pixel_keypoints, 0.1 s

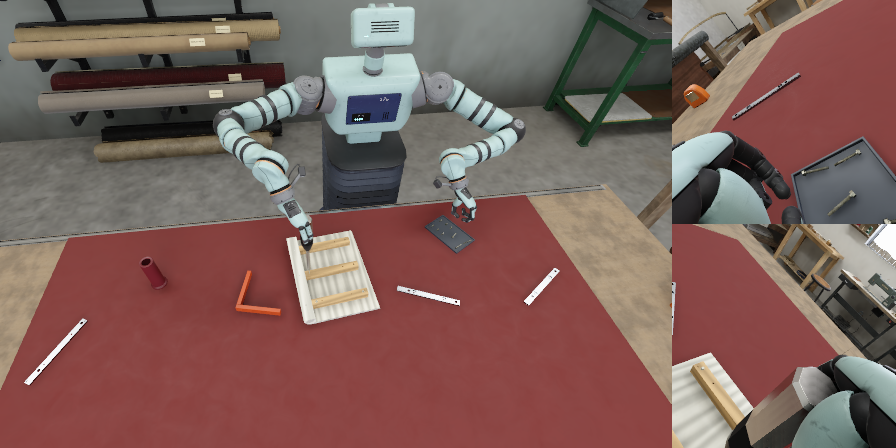R -85 27 991, 12 61 78, 47 66 -59, 25, tips 13 19 104, 18 59 105, 3 55 105. L 428 -15 1256, -12 78 61, -77 -46 44, 3, tips 14 -28 91, 15 -50 92, 6 -37 62. Base. Camera 981, 1 -66 -75

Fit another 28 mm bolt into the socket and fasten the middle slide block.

R459473504465509499470521508t503520494i499482494m500498500 L634449500618489502626495498t500499499i500500500m500500500 B500500500
